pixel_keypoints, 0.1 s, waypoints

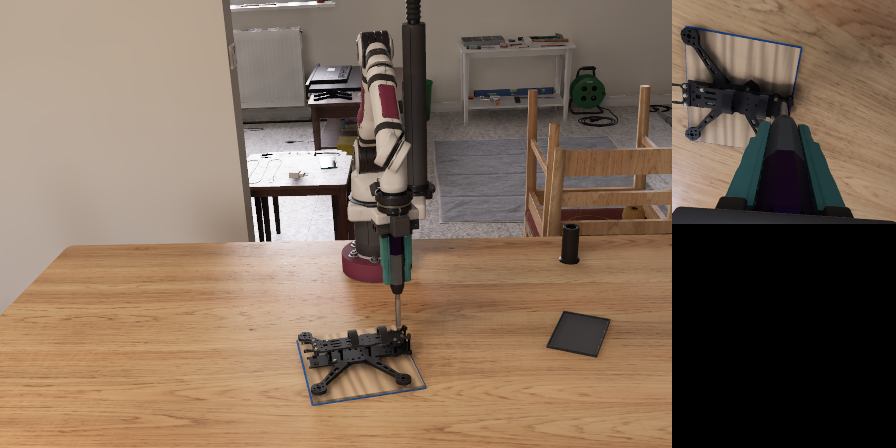R 116 99 1467, 6 92 38, 97 -15 20, 28. Camera 830, -6 -92 -38

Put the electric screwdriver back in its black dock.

R557489500554577502564575498
